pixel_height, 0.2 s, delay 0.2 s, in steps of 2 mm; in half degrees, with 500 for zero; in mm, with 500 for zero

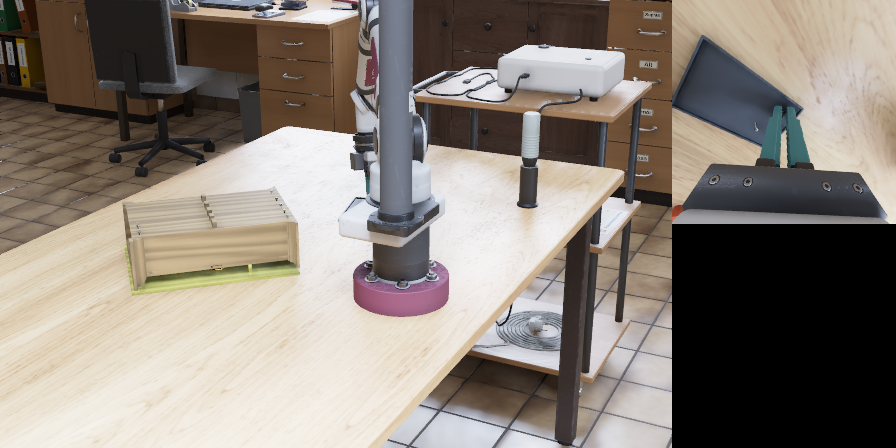R 65 740 2010, 5 99 -15, 30 -16 -94, 6. Camera 1517, -1 35 93, 100 2 0

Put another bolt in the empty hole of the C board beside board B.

R371212388500500500497
